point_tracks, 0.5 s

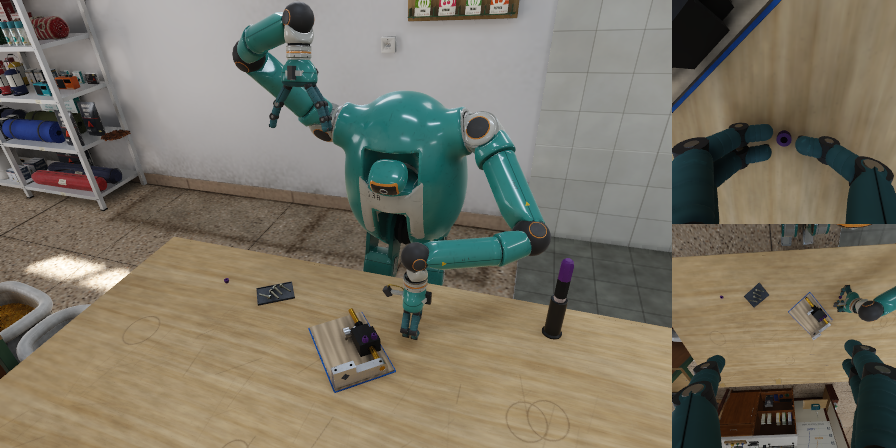R -89 -245 1096, -1 95 31, 92 13 -37, 126, tips 0 -75 146, 12 74 147, -12 74 147. L 209 283 1202, 7 86 50, 39 -48 78, 22, tips 0 20 130, 12 -19 131, -12 -20 131. Base. Camera 906, -9 -84 -53
0: (298.0, 70.6, 1.059)
1: (272.6, 121.1, 1.123)
2: (325.9, 124.1, 1.069)
3: (0.000, -0.075, 0.146)
4: (0.012, 0.074, 0.147)
5: (-0.012, 0.074, 0.147)
10: (414.0, 293.3, 1.142)
11: (415.1, 323.4, 1.219)
12: (411.2, 333.8, 1.186)
13: (0.000, 0.020, 0.130)
14: (0.012, -0.019, 0.131)
15: (-0.012, -0.020, 0.131)
base: (0.000, 0.000, 0.000)

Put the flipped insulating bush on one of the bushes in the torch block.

0: (298.1, 70.7, 1.059)
1: (272.7, 121.1, 1.123)
2: (326.0, 124.1, 1.069)
10: (414.9, 297.3, 1.148)
11: (416.0, 326.9, 1.225)
12: (412.1, 337.4, 1.192)
